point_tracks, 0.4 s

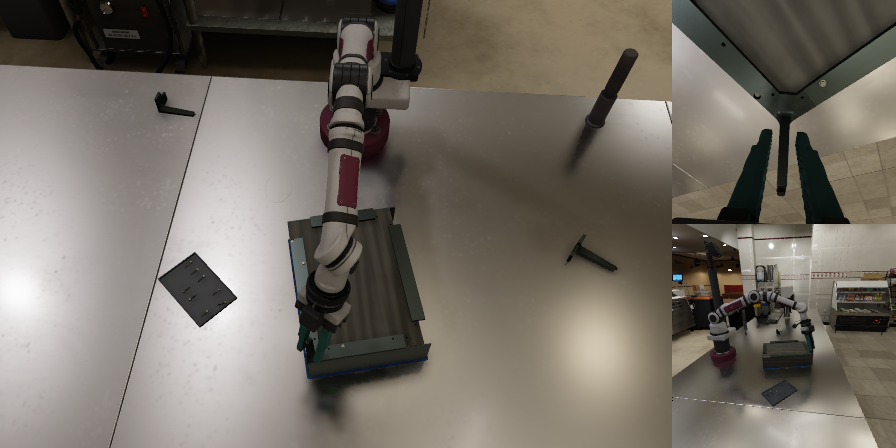R -45 219 1030, -20 74 65, 81 50 -32, 25. Camera 1108, 0 -54 -84
0: (322.1, 304.2, 0.952)
1: (299.4, 341.4, 1.037)
2: (319.8, 355.9, 1.023)

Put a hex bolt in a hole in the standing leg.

0: (322.5, 303.1, 0.949)
1: (300.0, 340.7, 1.033)
2: (320.0, 354.9, 1.019)
